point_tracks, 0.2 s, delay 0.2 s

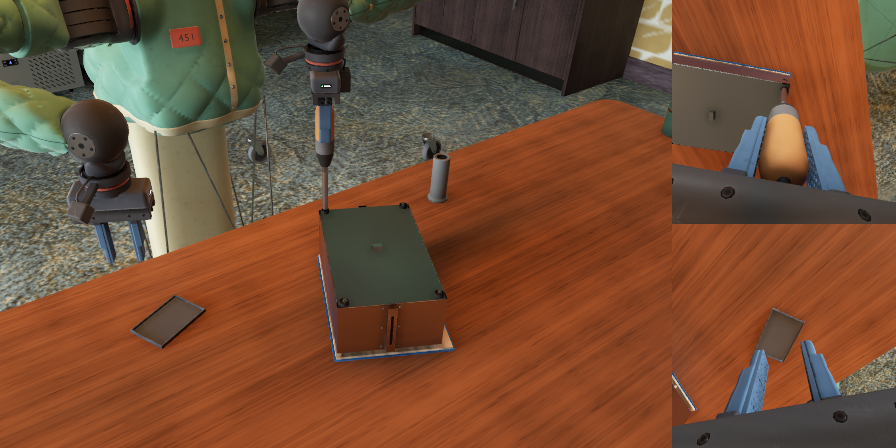R -328 44 961, 0 82 58, -99 6 -8, 34. L -21 -170 1119, -1 83 56, -8 -56 82, 35. Camera 791, 0 -82 -57
0: (107.8, 185.7, 0.891)
1: (142.2, 250.2, 0.963)
2: (106.7, 252.5, 0.959)
10: (323.1, 65.1, 1.052)
11: (322.3, 122.7, 1.142)
12: (324.2, 136.1, 1.097)

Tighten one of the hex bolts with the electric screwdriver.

0: (108.2, 185.8, 0.891)
1: (142.5, 250.2, 0.963)
2: (107.0, 252.5, 0.959)
10: (324.8, 65.2, 1.053)
11: (323.9, 124.0, 1.139)
12: (325.5, 134.9, 1.101)
